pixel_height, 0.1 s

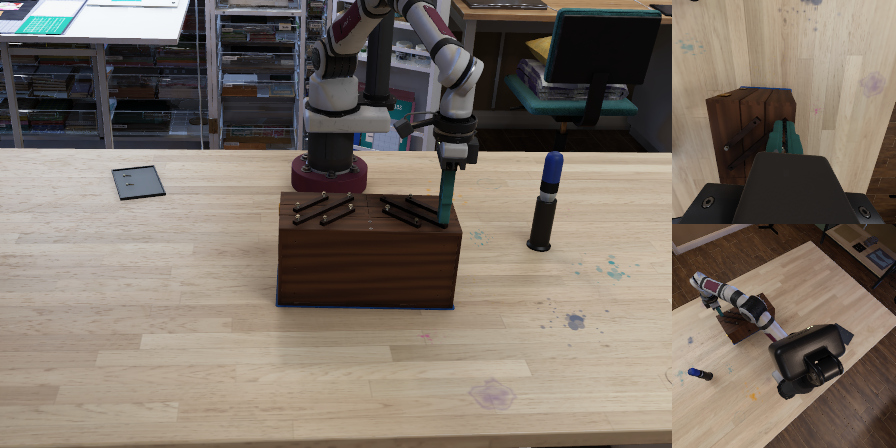R 207 630 1209, 0 100 -1, -1 -1 -100, 4. Camera 808, 2 48 88, 100 -4 0

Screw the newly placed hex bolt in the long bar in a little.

R443214176501558500496
